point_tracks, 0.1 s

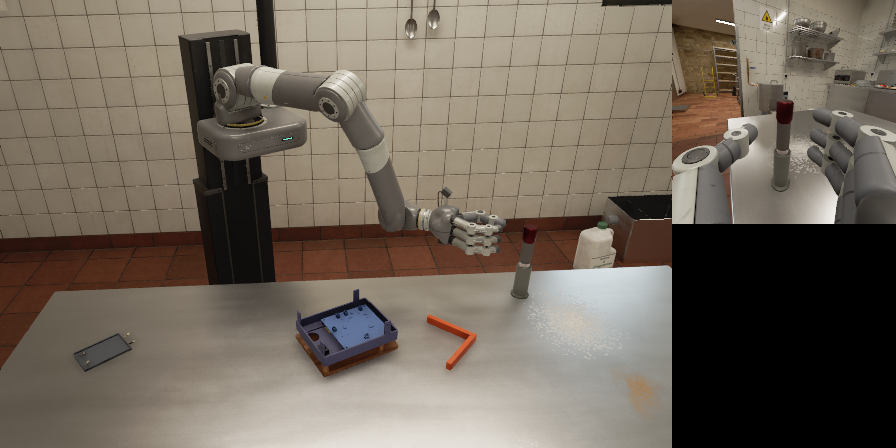R 424 17 1448, 92 15 -37, -40 43 -81, 71, tips 0 -48 176, 30 46 178, 0 46 178, -30 46 178. Base. Camera 883, -2 -88 -47
0: (449.3, 222.6, 1.492)
1: (496.8, 222.1, 1.484)
2: (491.3, 237.2, 1.411)
3: (0.000, -0.048, 0.176)
4: (0.030, 0.046, 0.178)
5: (0.000, 0.046, 0.178)
6: (-0.030, 0.046, 0.178)
base: (0.000, 0.000, 0.000)

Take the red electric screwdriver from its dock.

0: (453.9, 224.1, 1.492)
1: (501.4, 223.1, 1.483)
2: (496.2, 238.3, 1.410)
